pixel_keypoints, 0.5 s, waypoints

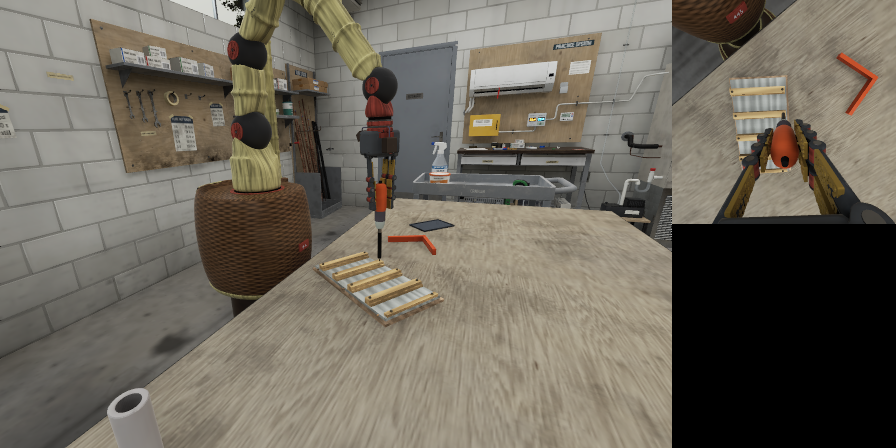R 115 -60 799, 4 95 31, 86 -20 48, 34. Base. Camera 1141, -3 -95 -29

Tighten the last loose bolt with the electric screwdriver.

R542397500539466510545464490 B500500500
